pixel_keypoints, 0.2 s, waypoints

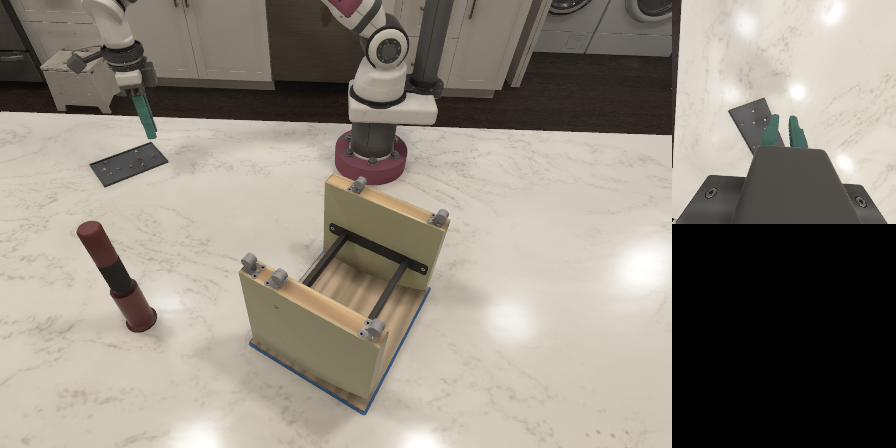R -384 -196 848, -2 69 72, 27 70 -67, 14. Camera 610, 4 -69 -72

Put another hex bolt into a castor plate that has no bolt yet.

R285283541306355538302368538
